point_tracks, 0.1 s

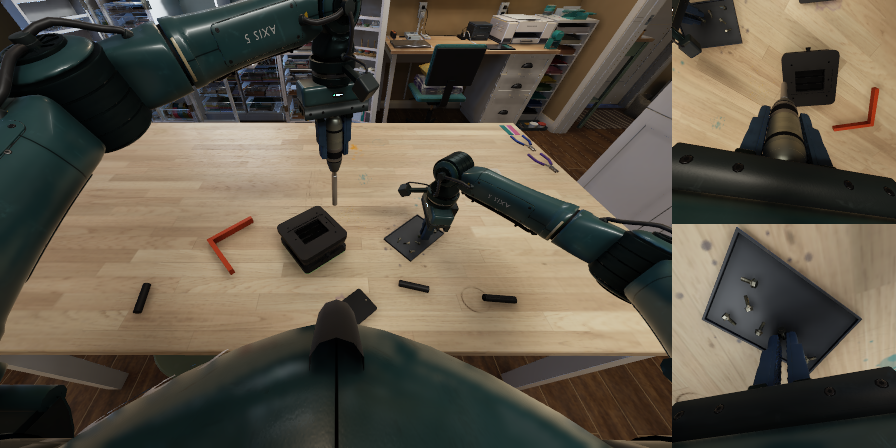R 244 26 649, 0 67 74, 9 -74 67, 8. L -4 -146 462, 1 67 74, -94 25 -22, 33. Base. Head 0 48. Camera 1282, 0 -67 -74
0: (438.4, 199.9, 0.560)
1: (425.0, 236.4, 0.640)
2: (423.4, 228.5, 0.659)
10: (331.7, 79.2, 0.373)
11: (319.9, 150.7, 0.456)
12: (345.4, 145.7, 0.468)
base: (0.000, 0.000, 0.000)
head: (0.002, 0.839)

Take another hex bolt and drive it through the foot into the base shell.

0: (437.4, 202.1, 0.565)
1: (424.3, 238.2, 0.645)
2: (422.6, 230.0, 0.664)
10: (331.6, 78.6, 0.373)
11: (327.9, 148.8, 0.459)
12: (337.6, 146.9, 0.464)
head: (0.003, 0.839)
